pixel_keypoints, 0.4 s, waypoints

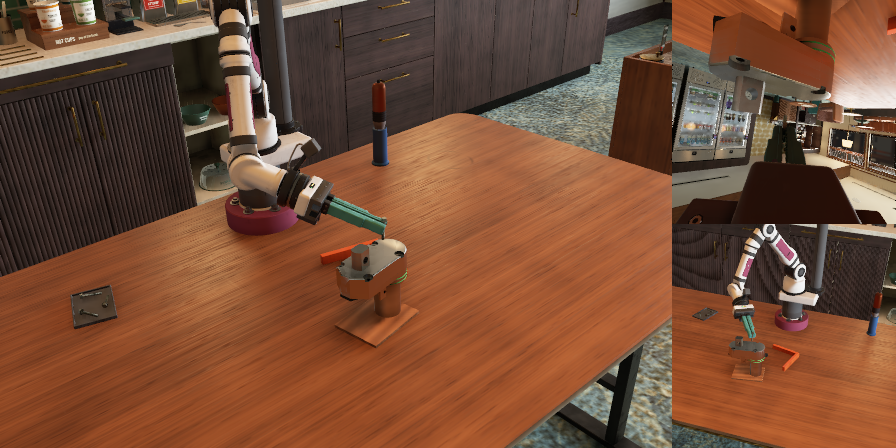R 71 2 1107, 92 39 -6, 25 -44 86, 4. Camera 737, -5 -87 -49

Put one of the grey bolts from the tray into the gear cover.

R489480502555517506556509501
